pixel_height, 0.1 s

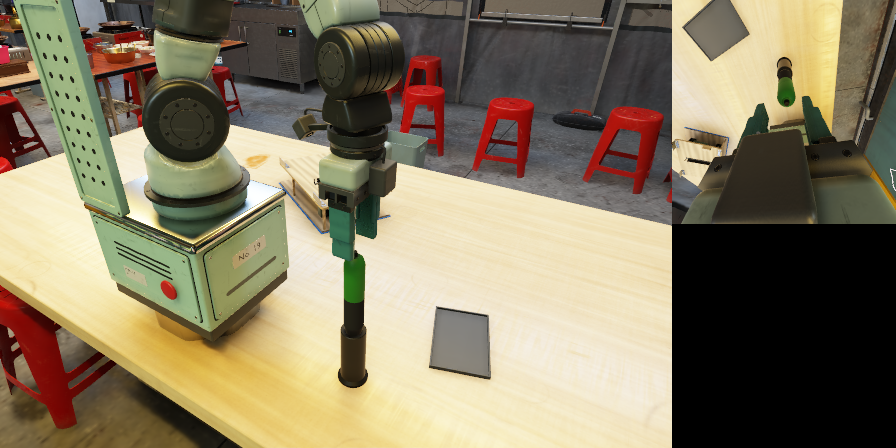R 23 320 498, 0 100 0, -53 0 -85, 50. Camera 579, 0 51 86, 100 1 0

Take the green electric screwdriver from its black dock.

R353252239
